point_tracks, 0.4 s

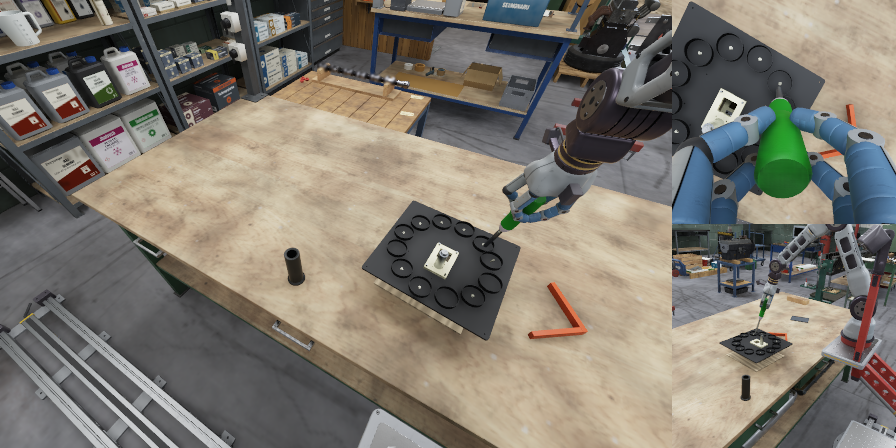R 378 -28 569, 9 47 88, 99 2 -11, 11, tips 21 -14 144, 18 13 145, -18 4 141, -18 -5 142. Base. Head 30 48. Camera 684, 0 -67 -74
0: (561.6, 171.3, 0.463)
1: (516.5, 208.8, 0.571)
2: (533.1, 209.1, 0.567)
3: (0.021, -0.014, 0.144)
4: (0.018, 0.013, 0.145)
5: (-0.018, 0.004, 0.141)
6: (-0.018, -0.005, 0.142)
base: (0.000, 0.000, 0.000)
head: (0.518, 0.838)

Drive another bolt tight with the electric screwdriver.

0: (578.1, 169.9, 0.466)
1: (527.8, 207.0, 0.573)
2: (537.9, 207.6, 0.572)
3: (0.018, 0.012, 0.129)
4: (0.018, -0.026, 0.118)
5: (-0.018, -0.025, 0.120)
6: (-0.018, 0.025, 0.119)
